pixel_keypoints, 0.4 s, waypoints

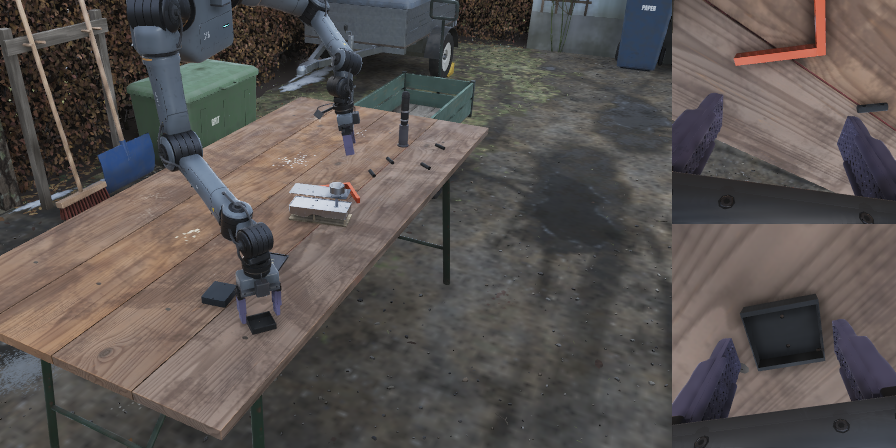R -188 219 1542, 0 88 48, 92 -19 35, 76. L 49 -267 2129, 17 87 46, 6 -48 88, 94. Base. Camera 975, 0 -88 -48

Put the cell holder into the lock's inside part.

R422583507406650507442636507 B500500500
